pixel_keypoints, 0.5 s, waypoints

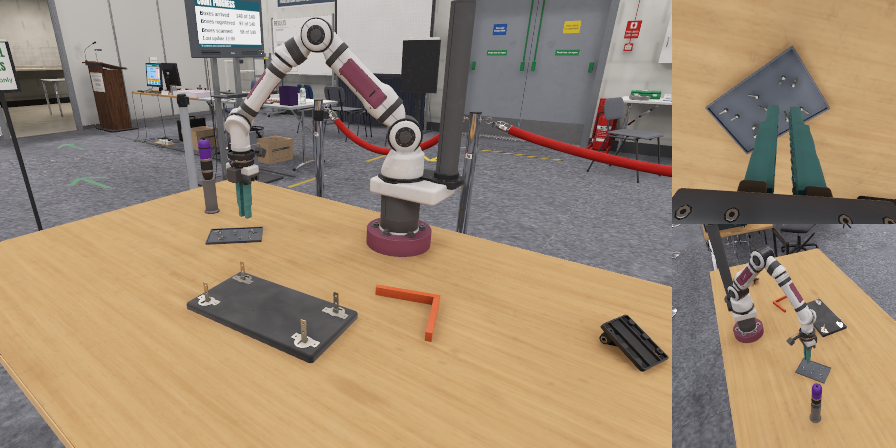R -248 -31 1145, -3 91 42, 84 25 -48, 10. Camera 1232, 0 -93 -38

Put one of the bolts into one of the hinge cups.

R419429544418489535420493534
